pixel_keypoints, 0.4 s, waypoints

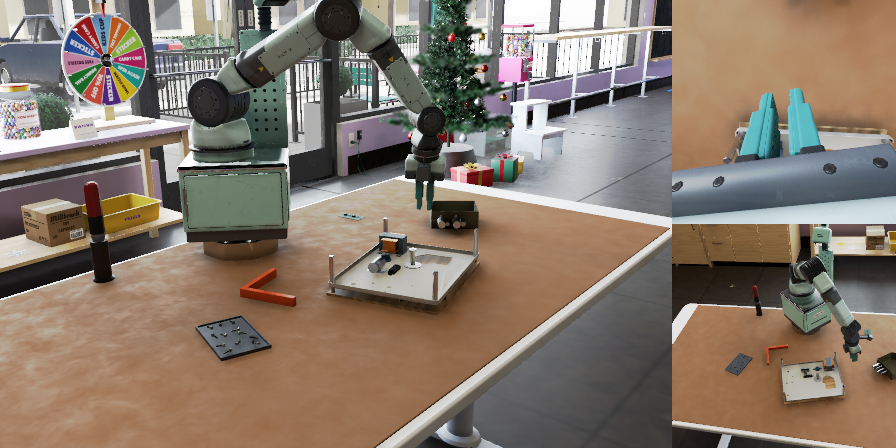R 224 -51 1697, 3 90 43, 97 8 -24, 15. Camera 572, -2 -95 -30

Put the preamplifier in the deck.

R595398586587457589600456592
